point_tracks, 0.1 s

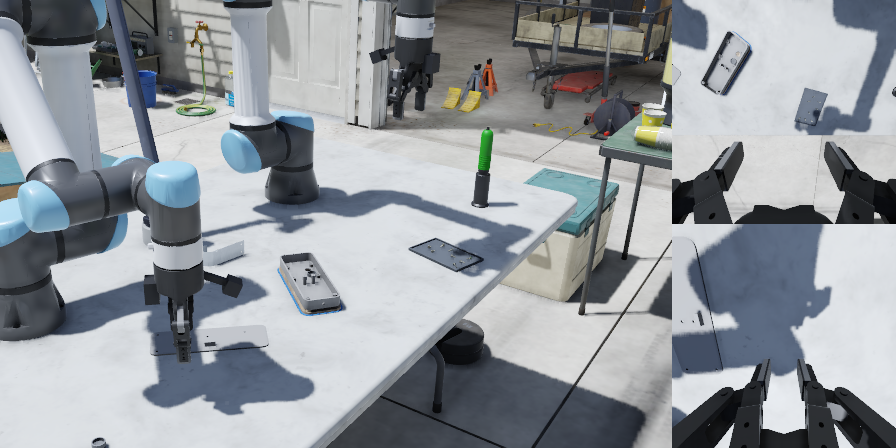R -245 191 1215, -2 92 40, 17 39 -90, 31. L 151 -237 1562, -3 92 40, 56 -32 76, 85. Camera 758, 2 -92 -40
0: (178.2, 275.6, 1.168)
1: (182.6, 333.9, 1.238)
2: (182.4, 350.8, 1.192)
10: (412.3, 49.5, 1.514)
11: (420.6, 103.1, 1.602)
12: (395.6, 113.4, 1.522)

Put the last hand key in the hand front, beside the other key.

0: (168.6, 282.6, 1.147)
1: (175.8, 341.8, 1.217)
2: (169.8, 359.3, 1.171)
